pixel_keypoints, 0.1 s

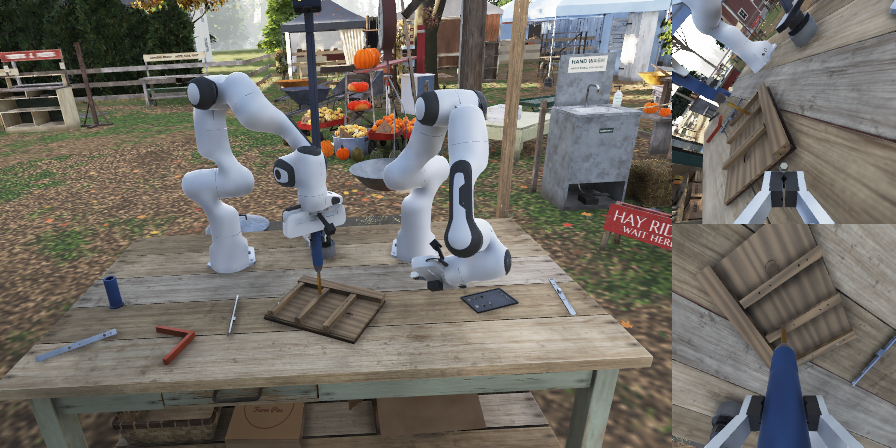R -61 49 1392, 5 93 37, -86 23 -46, 32. L 250 161 1406, -79 20 57, 60 41 69, 2. Camera 798, -5 -92 -38

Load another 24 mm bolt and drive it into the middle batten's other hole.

R477469502482522496476524507 L609572498572575495571575498
